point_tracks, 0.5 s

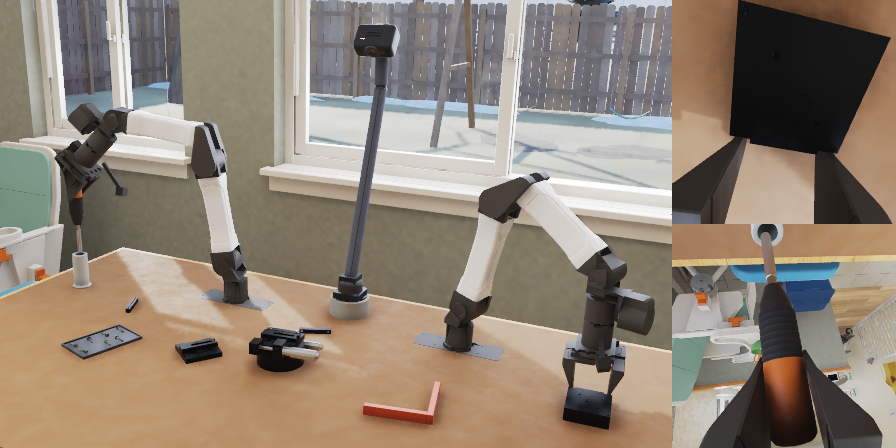R -685 -76 1896, -70 64 32, -19 27 -94, 36. L 499 337 1420, 0 95 31, -92 -12 36, 63. Camera 728, 2 -96 -28
0: (101.8, 163.7, 1.857)
1: (80.2, 191.5, 1.922)
2: (69.0, 196.5, 1.870)
10: (595.3, 339.0, 1.383)
11: (566.2, 389.5, 1.435)
12: (610.7, 398.3, 1.405)

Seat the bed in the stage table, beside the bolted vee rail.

0: (101.8, 163.7, 1.857)
1: (79.1, 192.0, 1.918)
2: (70.0, 196.1, 1.874)
10: (595.4, 339.3, 1.382)
11: (572.1, 390.8, 1.431)
12: (604.8, 397.2, 1.409)
